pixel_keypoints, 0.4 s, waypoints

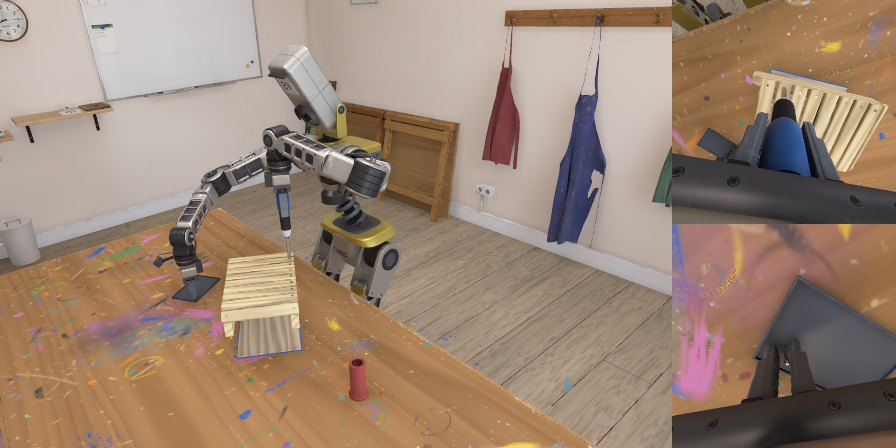R -470 229 1601, 6 91 42, -38 -37 85, 12. L -147 -41 1383, 5 91 42, 13 41 -90, 36. Base. Camera 868, -6 -91 -42

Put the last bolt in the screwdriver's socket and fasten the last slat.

R351556500358605502357601497 L444420501448484505447475498 B500500500
